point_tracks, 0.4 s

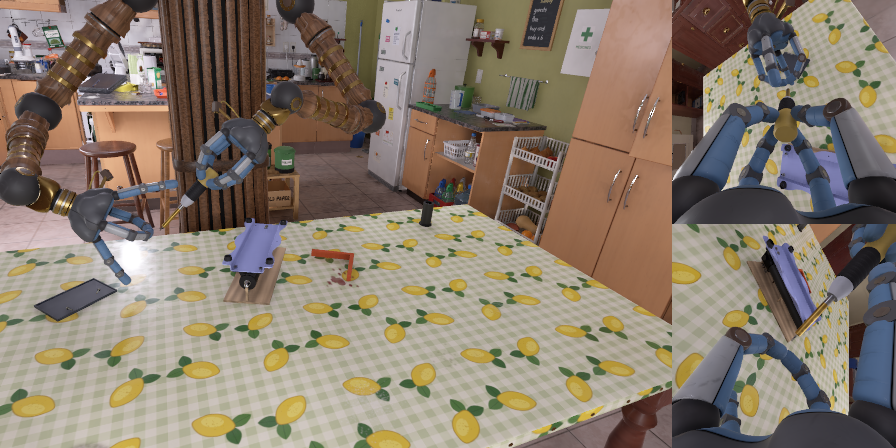R -451 24 1021, 80 37 48, 38 31 -87, 0, tips 0 -8 162, 135 0 167, 0 7 162, -136 0 166. L -313 -111 1028, -67 74 -9, -60 -47 64, 24, tips 0 27 177, 22 -1 178, 0 -16 177, -20 -1 178. Base. Camera 1394, 6 -91 -42
0: (99.5, 214.4, 0.964)
1: (151.7, 231.5, 1.030)
2: (151.6, 234.3, 1.012)
3: (0.000, -0.008, 0.162)
4: (0.135, 0.000, 0.167)
5: (0.000, 0.007, 0.162)
6: (-0.136, 0.000, 0.166)
10: (241.8, 143.1, 1.038)
11: (204.8, 174.5, 1.042)
12: (212.0, 181.7, 1.014)
13: (0.000, 0.027, 0.177)
14: (0.022, -0.001, 0.178)
15: (0.000, -0.016, 0.177)
16: (-0.020, -0.001, 0.178)
base: (0.000, 0.000, 0.000)

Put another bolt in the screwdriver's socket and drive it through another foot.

0: (83.3, 213.1, 0.948)
1: (134.7, 234.9, 1.017)
2: (135.0, 236.9, 0.999)
3: (0.000, -0.007, 0.161)
5: (0.000, 0.007, 0.161)
6: (-0.135, 0.000, 0.166)
10: (248.8, 128.6, 1.058)
11: (220.3, 165.9, 1.071)
12: (225.4, 169.9, 1.053)
13: (-0.003, -0.008, 0.153)
14: (-0.015, 0.011, 0.151)
15: (0.000, 0.006, 0.162)
16: (0.016, 0.009, 0.152)
